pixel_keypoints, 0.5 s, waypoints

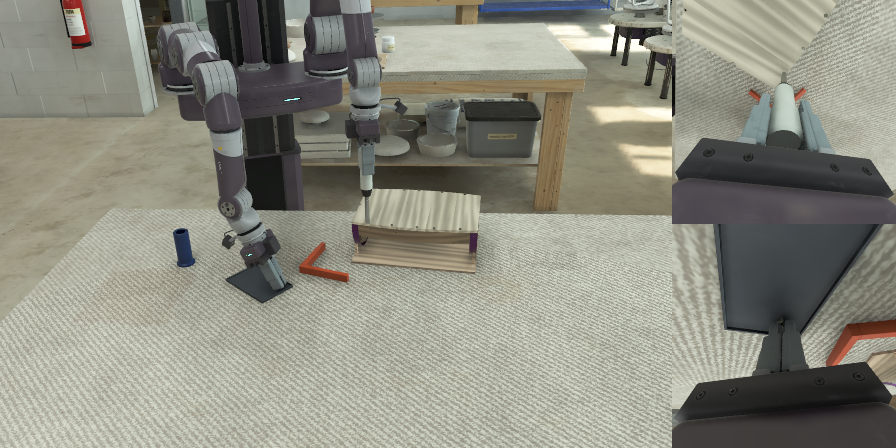R -140 141 1513, 42 85 31, 31 -46 84, 6. L 72 -137 1490, 4 88 47, 15 46 -88, 34. Base. Camera 841, -4 -88 -46

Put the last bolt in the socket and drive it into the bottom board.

R419524500438592498445581502 L528327493531405496527395490
